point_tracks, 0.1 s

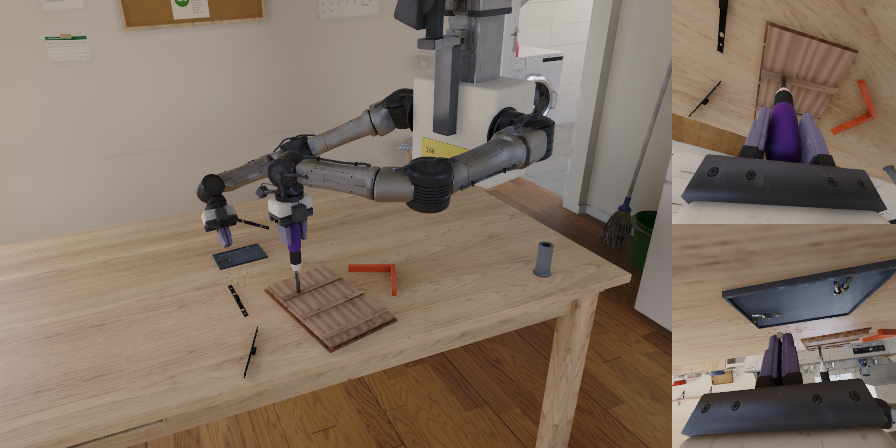R -324 53 1557, 33 92 -19, 89 -24 40, 2. L -106 29 1290, 4 90 43, 79 -30 54, 34. Base. Camera 763, -4 -90 -43
0: (214.6, 203.9, 1.580)
1: (222.6, 241.8, 1.553)
2: (229.7, 239.9, 1.562)
10: (288.1, 189.7, 1.239)
11: (301.1, 231.4, 1.305)
12: (282.9, 238.3, 1.276)
base: (0.000, 0.000, 0.000)

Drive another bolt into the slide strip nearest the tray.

0: (215.6, 202.3, 1.575)
1: (222.5, 240.5, 1.547)
2: (230.0, 238.8, 1.557)
10: (288.6, 190.3, 1.239)
11: (295.8, 234.0, 1.297)
12: (288.6, 236.7, 1.285)
